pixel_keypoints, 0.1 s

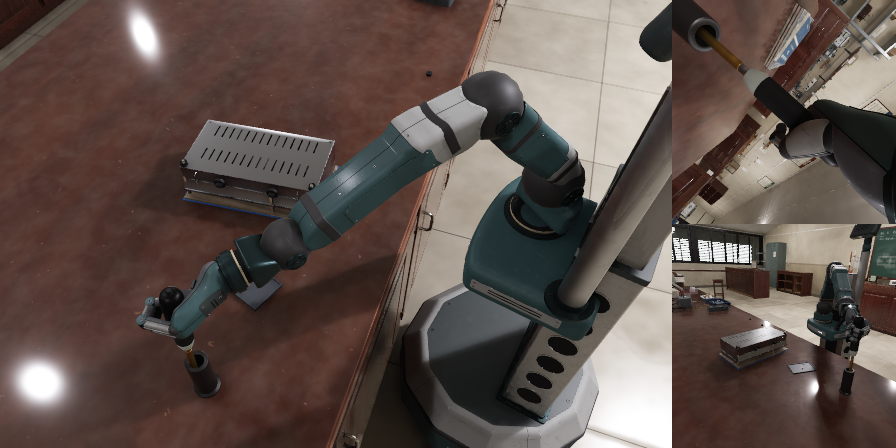R -291 120 798, -98 -6 20, -16 83 -54, 0, tips 35 63 102, 20 36 73, 5 38 73. Base. Camera 944, -1 -63 -78

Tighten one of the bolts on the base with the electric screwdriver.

R372612463296591465290610464t499507496i501511484m500508483
